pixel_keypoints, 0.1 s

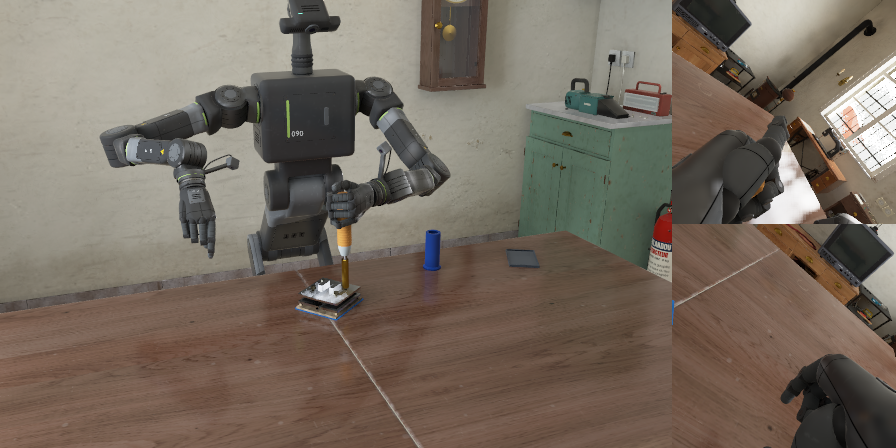R -290 54 1436, 3 94 33, 33 30 -89, 30, tips 16 16 124, 15 78 125, 6 44 74, -10 40 66, -22 39 59. L -45 -55 1407, -100 7 -6, -8 -34 94, 0, tips 54 -100 78, 21 -37 73, 5 -32 68, -11 -35 71, -30 -51 78. Base. Camera 671, -2 -94 -33

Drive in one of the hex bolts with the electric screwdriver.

R367459500371527502374540498t500500500i500500500m500500500r500500499l500500500 L532461501479463501479468501t501500500i501499495m500498495r500499497l500501499 B500500500
